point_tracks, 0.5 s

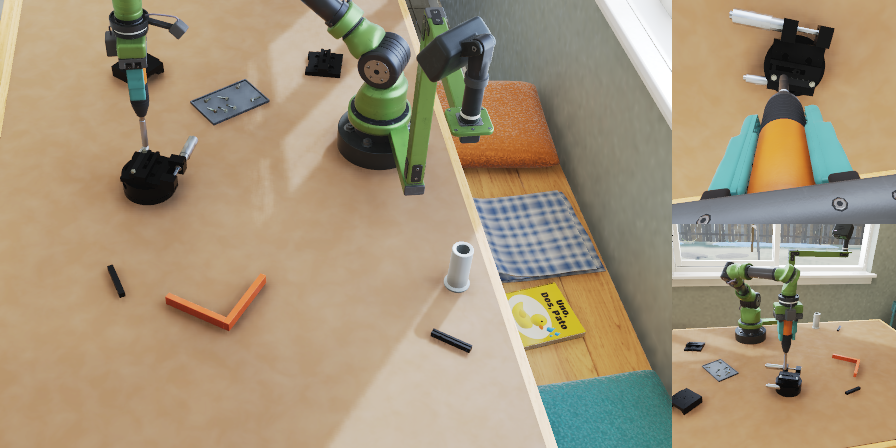R -369 -256 1827, -4 71 70, 14 70 -70, 36. Camera 1354, 4 -71 -70
0: (129.7, 30.3, 1.743)
1: (136.5, 76.5, 1.846)
2: (136.5, 94.4, 1.807)

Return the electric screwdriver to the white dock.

0: (142.5, 39.3, 1.656)
1: (151.0, 95.2, 1.743)
2: (151.5, 101.6, 1.728)
